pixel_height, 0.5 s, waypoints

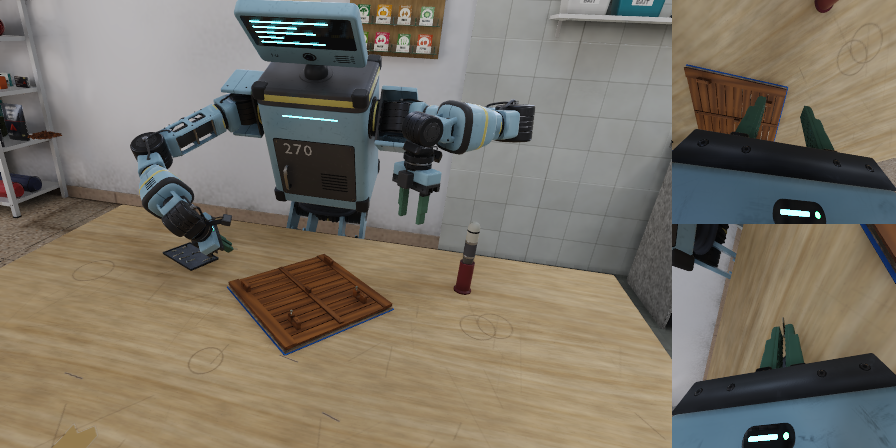R -291 592 1125, 38 68 62, 40 49 -78, 6. L 201 402 965, 0 100 -1, 58 0 -82, 50. Base. Camera 646, 2 41 91, 100 -4 0

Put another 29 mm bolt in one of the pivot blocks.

R252245063519545544494 L410214244 B500500500
